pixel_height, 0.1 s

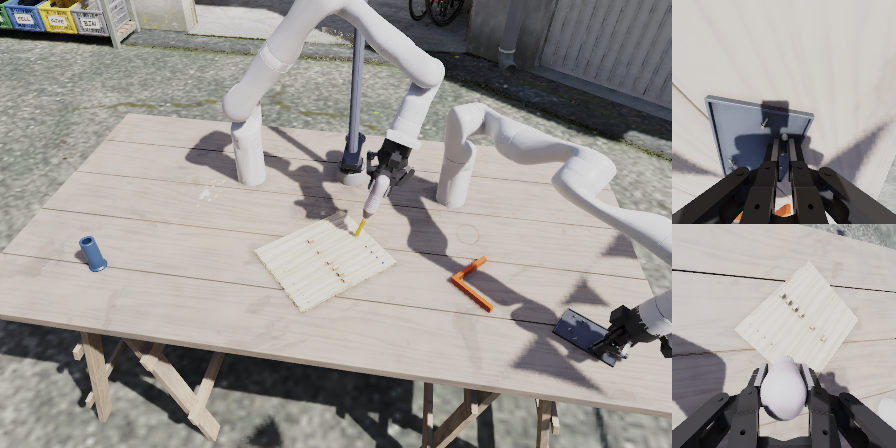R 121 812 1024, -34 89 -29, -94 -28 21, 35. L 630 986 651, -30 94 17, -49 0 -87, 8. Camera 1017, 0 68 73, 100 0 0

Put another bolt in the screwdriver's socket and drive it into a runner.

R374184209498500491490 L602345028500500500501
